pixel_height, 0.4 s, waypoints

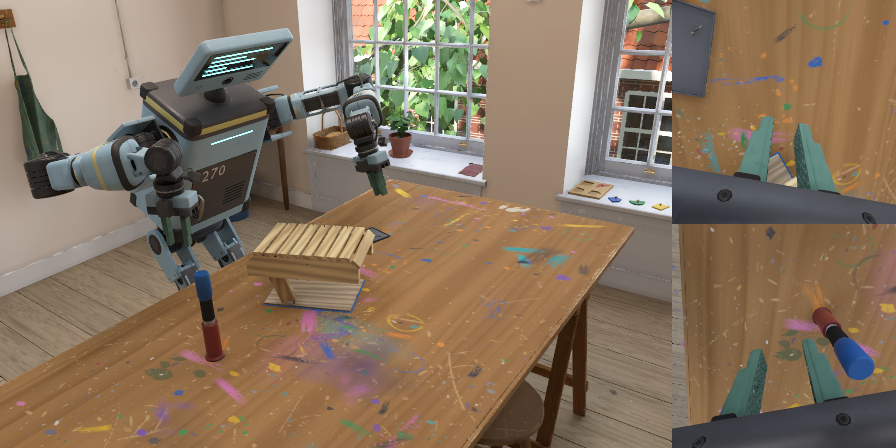R -408 589 1290, 0 100 0, 97 0 -25, 35. L 100 649 1707, 26 96 -14, 59 -27 -76, 21. Base. Camera 868, -2 40 92, 100 6 0

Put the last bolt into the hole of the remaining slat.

R178239280 L377200160522524475500 B500500500
